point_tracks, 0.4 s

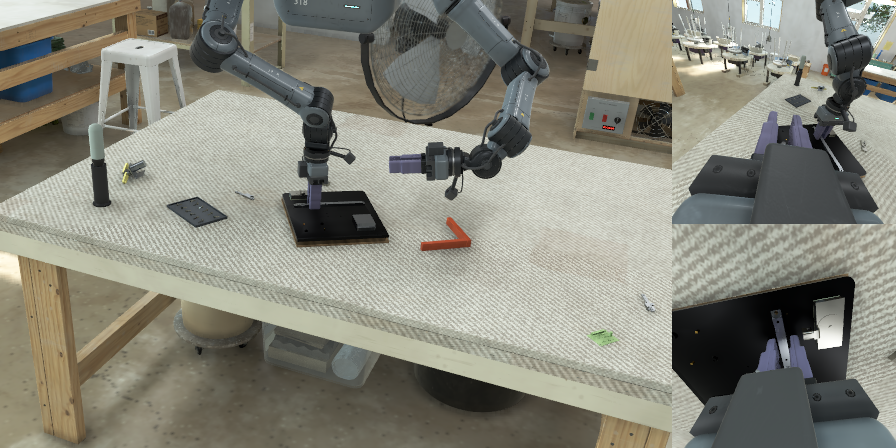R -59 -58 2038, -7 89 45, -20 -45 87, 19. L 136 -139 1781, -99 3 11, 9 -45 89, 20. Base. Camera 1663, 6 -89 -45
0: (315.2, 159.4, 1.984)
1: (314.0, 204.4, 2.021)
2: (311.5, 198.2, 2.055)
10: (445.5, 161.6, 1.767)
11: (393.6, 160.2, 1.799)
12: (393.2, 166.7, 1.763)
base: (0.000, 0.000, 0.000)

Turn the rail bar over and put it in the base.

0: (315.6, 155.2, 1.977)
1: (314.9, 201.7, 2.007)
2: (311.2, 193.0, 2.055)
